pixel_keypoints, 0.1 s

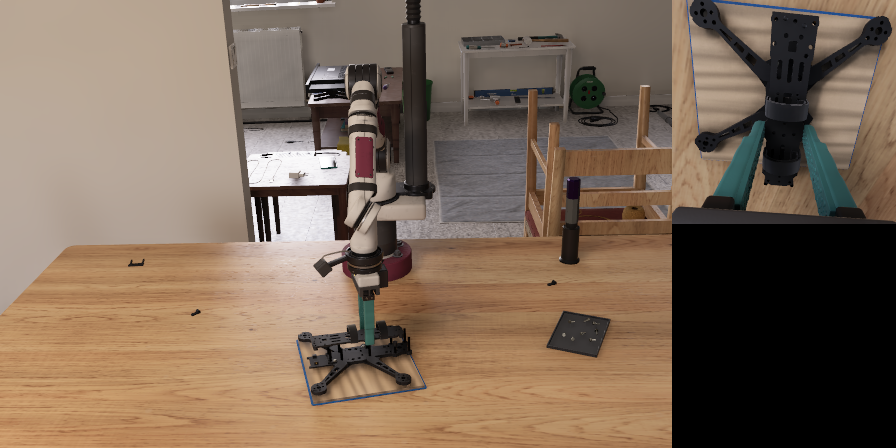R 60 207 1486, 5 92 39, -17 -38 91, 40. Camera 830, -6 -92 -38

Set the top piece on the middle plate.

R528580502533672505528653498
